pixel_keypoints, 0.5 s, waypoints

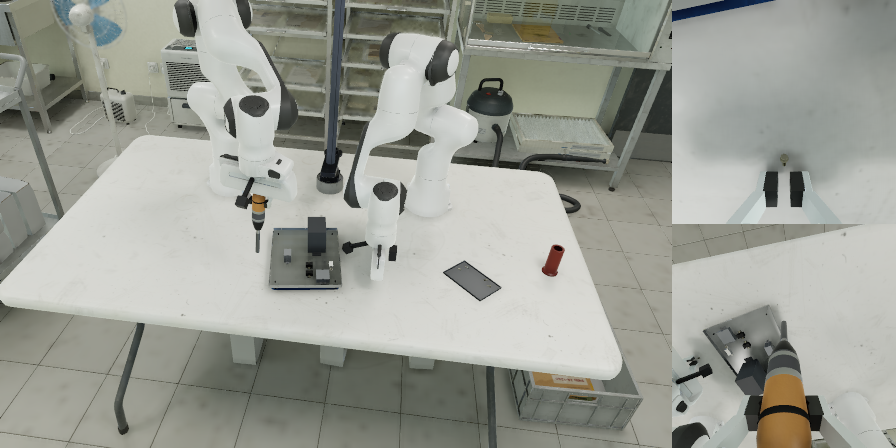R -202 -60 1375, -6 75 66, -95 -24 19, 35. L 125 132 1591, -3 79 61, 11 -60 79, 9. Camera 1075, 4 -80 -60

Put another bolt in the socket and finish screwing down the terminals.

R421407500426465502419463497 L543520503540560505540572500
